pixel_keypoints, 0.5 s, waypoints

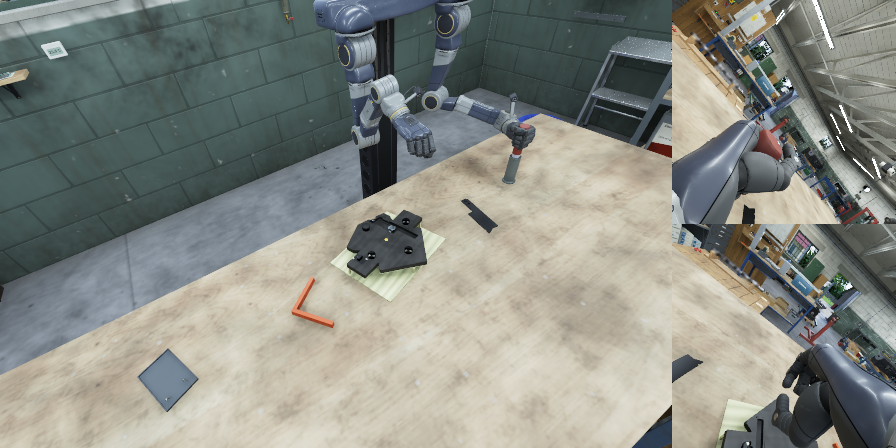R 261 -196 972, 25 84 48, 46 33 -82, 1, tips 17 35 106, 18 59 107, 7 44 74, -10 40 66, -21 39 60. L 609 -296 1100, -71 44 -56, -70 -34 62, 0, tips 36 -63 103, 20 -35 72, 5 -34 70, -9 -31 65, -22 -30 63. Base. Camera 829, -12 -72 -68

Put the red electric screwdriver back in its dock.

R580343499582401504588404496t500500500i500500500m500500500r500500500l500501499 L688355500660366524693373474t483568523i502435554m499436556r496428558l492436545 B500501500
